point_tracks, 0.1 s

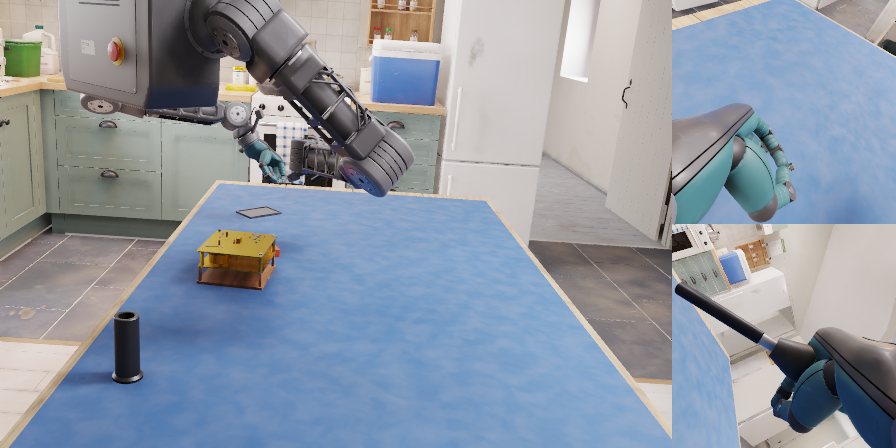R 71 -130 1709, 69 52 51, 15 -79 59, 0, tips 12 34 122, 19 38 120, 6 42 76, -10 38 73. L -163 -108 1897, 24 89 -39, -56 -21 -80, 0, tips 18 -38 106, 19 -52 107, 6 -44 64, -10 -43 57. Base. Camera 567, 6 -96 -28
0: (330.1, 143.0, 1.647)
1: (363.0, 173.7, 1.703)
2: (364.0, 167.7, 1.714)
3: (0.012, 0.034, 0.122)
4: (0.019, 0.038, 0.120)
5: (0.006, 0.042, 0.076)
6: (-0.010, 0.038, 0.073)
10: (267.2, 147.1, 1.944)
11: (273.5, 182.9, 1.889)
12: (278.1, 184.7, 1.905)
13: (0.018, -0.038, 0.106)
14: (0.019, -0.052, 0.107)
15: (0.006, -0.044, 0.064)
16: (-0.010, -0.043, 0.057)
base: (0.000, 0.000, 0.000)

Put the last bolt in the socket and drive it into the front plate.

0: (327.5, 145.6, 1.655)
1: (360.2, 176.2, 1.711)
2: (361.2, 170.2, 1.723)
3: (0.030, 0.070, 0.104)
4: (0.024, 0.015, 0.103)
5: (0.006, 0.042, 0.072)
6: (-0.010, 0.040, 0.066)
10: (275.4, 150.8, 1.933)
11: (279.9, 183.7, 1.863)
12: (285.1, 186.1, 1.877)
13: (0.019, -0.041, 0.105)
14: (0.020, -0.049, 0.105)
16: (-0.010, -0.042, 0.057)
